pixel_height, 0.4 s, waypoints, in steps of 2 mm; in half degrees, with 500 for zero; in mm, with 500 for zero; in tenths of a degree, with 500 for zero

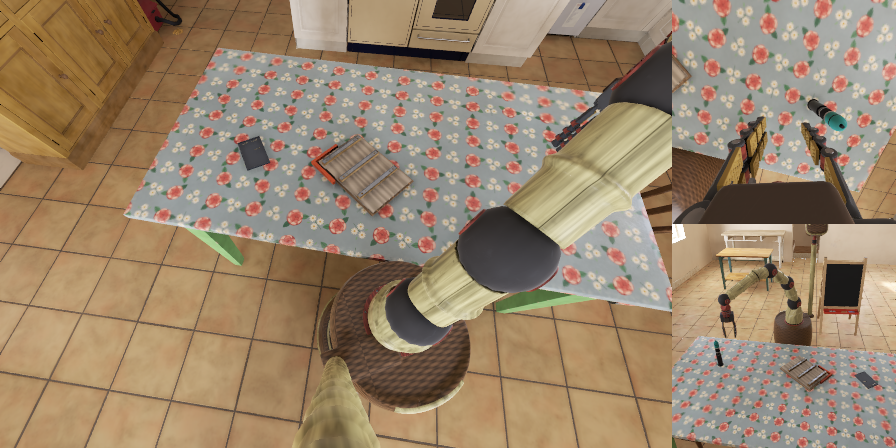R 656 570 500, 0 100 0, 99 0 15, 56. Base. Camera 1623, 0 91 40, 100 0 0

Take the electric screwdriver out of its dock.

R608144523500441499500 B500500500
